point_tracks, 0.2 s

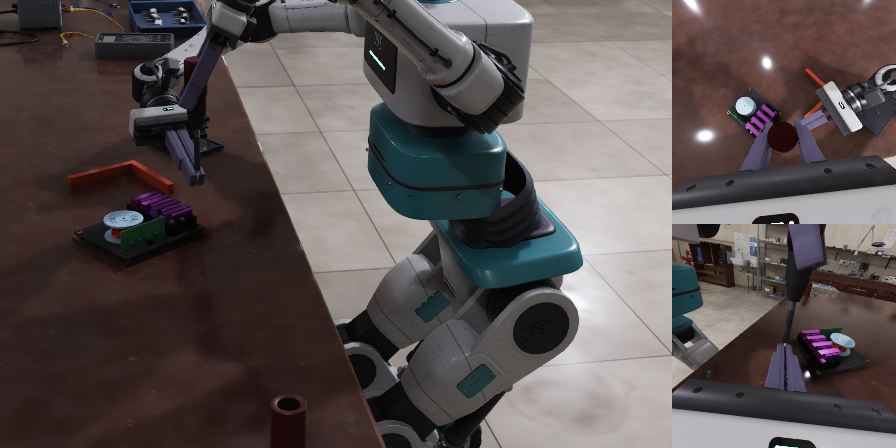R -233 -79 1823, 40 67 -63, -90 15 -41, 2. L -235 -202 1753, -46 82 33, -10 -42 90, 37. Base. Camera 758, 4 -91 -42
0: (171.9, 130.4, 1.899)
1: (200.4, 174.1, 1.828)
2: (187.9, 175.9, 1.819)
10: (219.3, 29.5, 1.714)
11: (187.6, 90.4, 1.779)
12: (187.0, 101.7, 1.728)
base: (0.000, 0.000, 0.000)

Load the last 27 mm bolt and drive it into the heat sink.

0: (172.0, 130.0, 1.898)
1: (200.1, 173.6, 1.827)
2: (188.6, 175.2, 1.818)
10: (217.9, 28.7, 1.718)
11: (184.6, 92.2, 1.771)
12: (188.6, 101.3, 1.731)
